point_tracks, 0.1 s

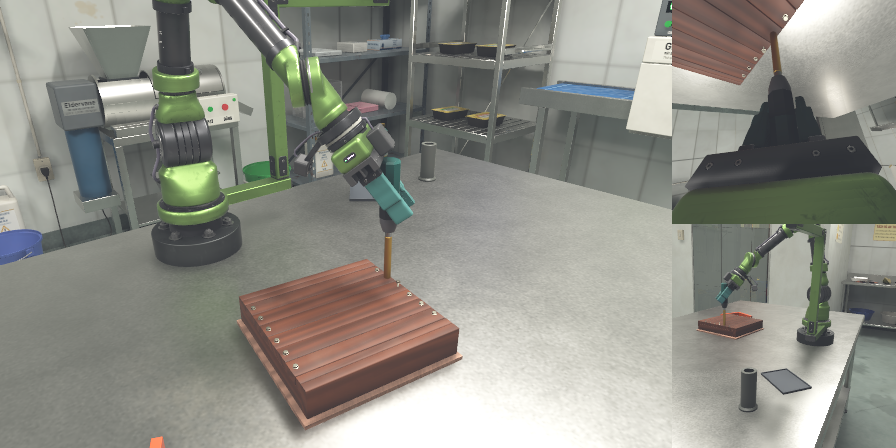R 94 -25 688, 62 76 21, 20 -41 89, 33. Camera 432, -2 -91 -41
0: (349.2, 139.6, 0.663)
1: (398.9, 213.0, 0.665)
2: (401.7, 199.2, 0.712)

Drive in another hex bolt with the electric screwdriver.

0: (349.5, 142.1, 0.665)
1: (400.4, 210.6, 0.681)
2: (401.4, 205.3, 0.699)
